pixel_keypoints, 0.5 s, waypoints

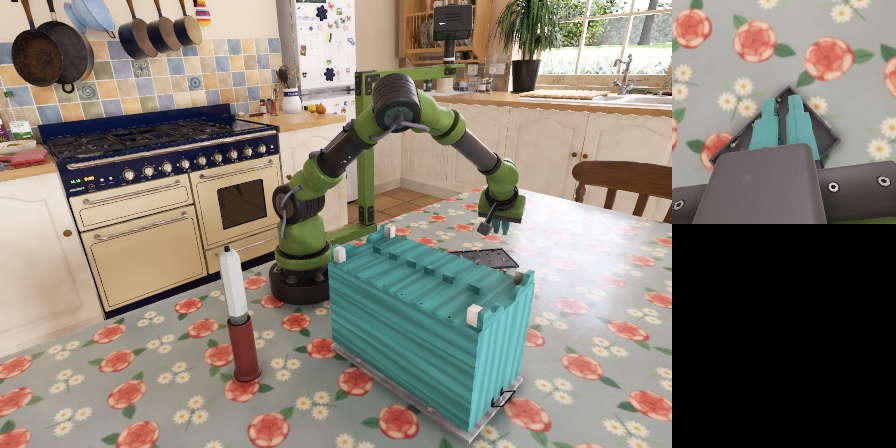R 415 9 1006, 33 51 79, 86 18 -47, 10. Camera 500, -5 -92 -39

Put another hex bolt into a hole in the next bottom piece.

R660481519658515516667517519
